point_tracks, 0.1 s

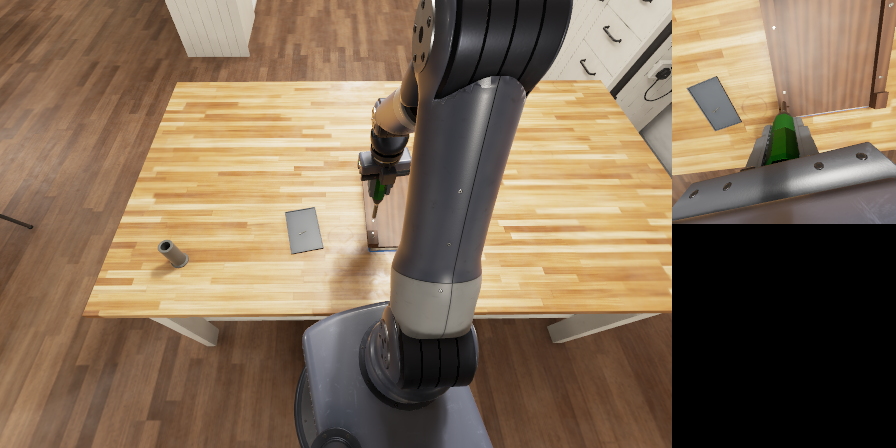R 108 -84 775, 0 52 85, 99 -13 8, 30. Base. Camera 1580, 0 -51 -86
0: (384.7, 155.4, 0.673)
1: (368.5, 190.6, 0.773)
2: (387.9, 188.1, 0.777)
base: (0.000, 0.000, 0.000)

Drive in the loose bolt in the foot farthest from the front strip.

0: (385.3, 168.2, 0.657)
1: (374.5, 201.8, 0.758)
2: (382.6, 200.8, 0.760)
